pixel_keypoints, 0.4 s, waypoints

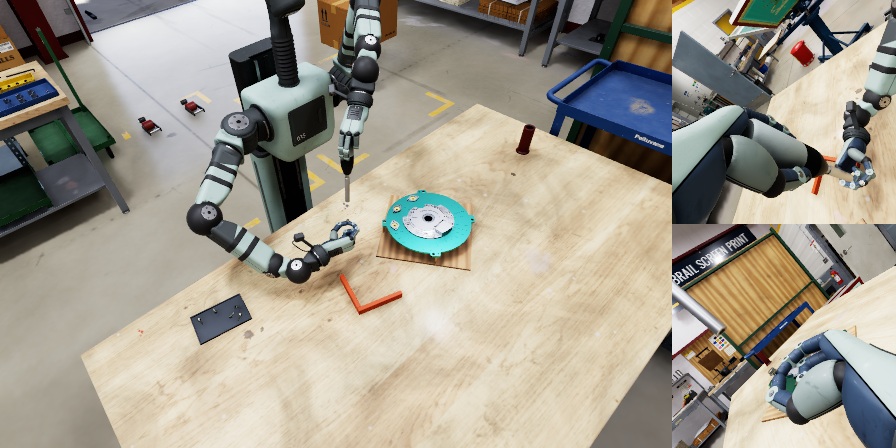R 36 -7 1185, 27 -78 56, 95 12 -29, 0, tips 15 34 90, 17 45 91, 5 38 53, -9 36 47. L 29 -179 1046, -3 81 59, 26 -57 78, 27, tips 13 -19 104, 20 -59 106, 6 -58 105, -8 -36 47. Base. Camera 983, -7 -69 -72

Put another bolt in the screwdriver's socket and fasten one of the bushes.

R500545505508491500515494501t501509495i501490493m500500500r500500500 L513323499512388494509396505t502470489i498517494m499513494r500500500 B500500500
